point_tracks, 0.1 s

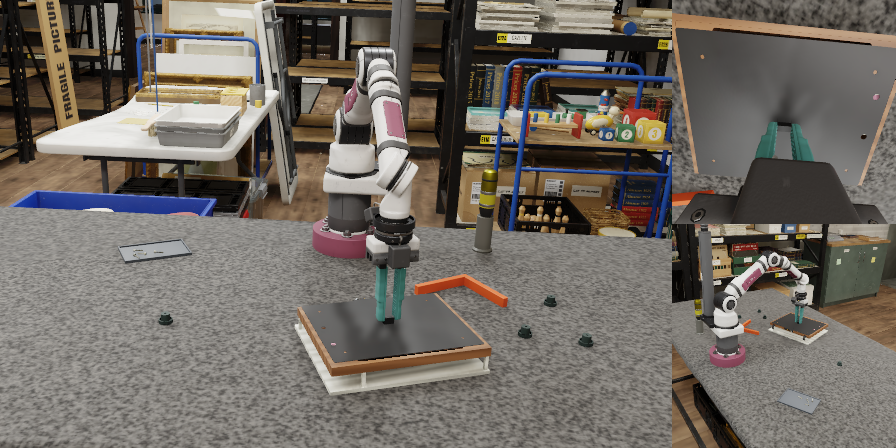R 90 152 1220, -3 94 33, -96 7 -28, 17. Camera 608, 4 -94 -33
0: (391.6, 246.1, 1.181)
1: (397.8, 310.3, 1.226)
2: (377.3, 312.6, 1.215)

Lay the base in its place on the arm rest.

0: (392.3, 247.9, 1.179)
1: (393.9, 312.6, 1.221)
2: (382.7, 313.9, 1.216)
